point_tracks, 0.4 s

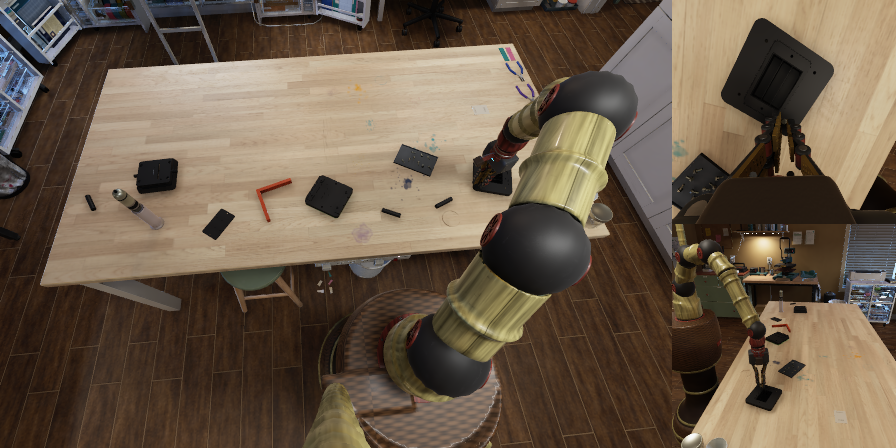R 516 -152 1067, 6 39 92, 38 84 -38, 8. Base. Camera 954, 0 -42 -91
0: (494.9, 160.5, 0.957)
1: (478.3, 177.0, 1.073)
2: (482.7, 183.2, 1.062)
base: (0.000, 0.000, 0.000)

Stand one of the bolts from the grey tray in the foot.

0: (494.8, 160.6, 0.957)
1: (477.1, 175.4, 1.075)
2: (483.9, 184.9, 1.059)
